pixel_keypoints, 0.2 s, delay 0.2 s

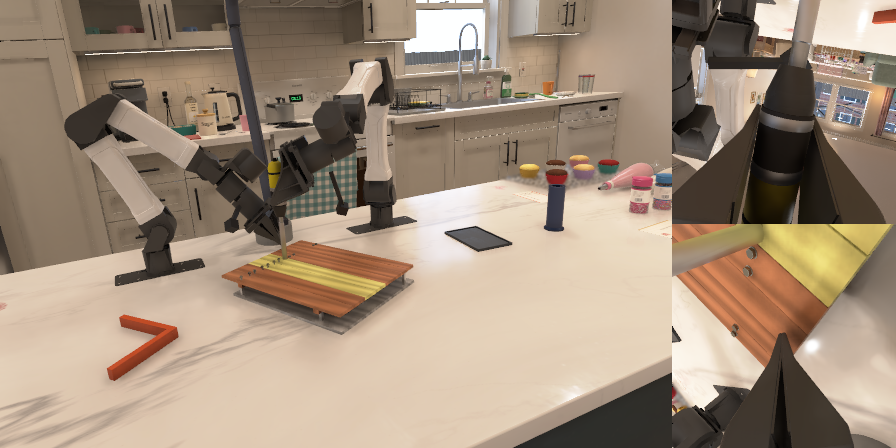R -125 44 1077, 70 68 20, -71 67 22, 0. L -124 -51 978, -90 44 8, 6 30 -95, 32. Camera 412, -7 -95 -30

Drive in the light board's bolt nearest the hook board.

R407474500448523500442531500 L491424500439466505441459495
